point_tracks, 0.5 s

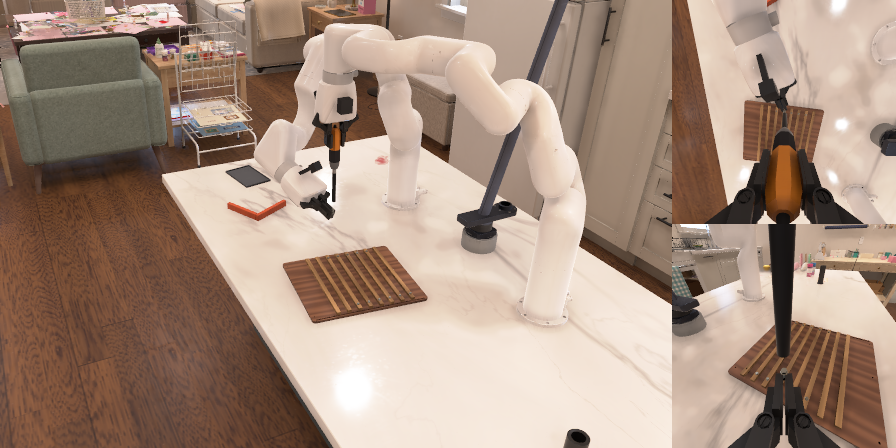R -27 -39 1802, 67 64 -36, -68 35 -65, 2. L -3 -223 1678, -4 86 51, 89 -20 41, 27. Camera 1740, 2 -87 -49
0: (296.8, 181.8, 1.845)
1: (327.9, 207.5, 1.809)
2: (322.5, 210.1, 1.795)
10: (336.1, 91.0, 1.618)
11: (342.0, 134.7, 1.688)
12: (325.9, 137.3, 1.669)

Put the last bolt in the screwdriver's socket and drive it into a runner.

0: (296.8, 181.7, 1.845)
1: (327.7, 207.6, 1.808)
2: (322.7, 210.0, 1.795)
10: (335.2, 98.3, 1.627)
11: (336.9, 142.2, 1.692)
12: (329.6, 143.4, 1.684)
